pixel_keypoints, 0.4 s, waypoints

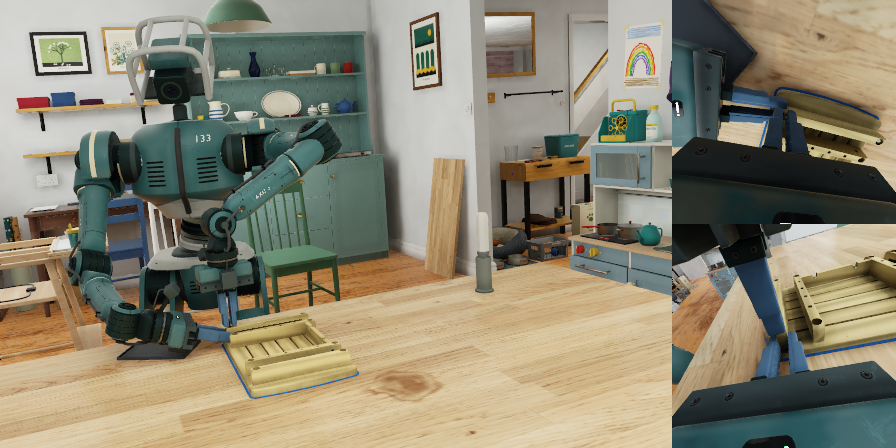R -234 236 1267, 91 20 36, 34 12 -93, 13. L -227 203 1270, 8 98 16, 90 -14 40, 6. Base. Camera 447, -8 -98 -16

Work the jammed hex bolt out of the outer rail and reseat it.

R333657502388668497390673506 L387559499398640499388643501 B500500500
